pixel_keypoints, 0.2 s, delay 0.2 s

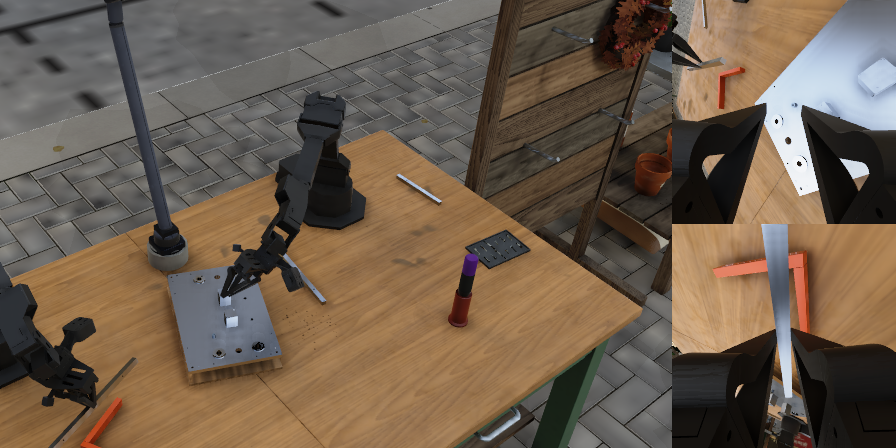R -478 346 1651, 38 65 66, -85 -5 53, 11. L -232 151 1843, -64 75 17, 26 0 97, 32. Camera 2194, 7 -78 -63

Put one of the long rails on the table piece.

R248685521291725525283727520 L425535498397600494385596496
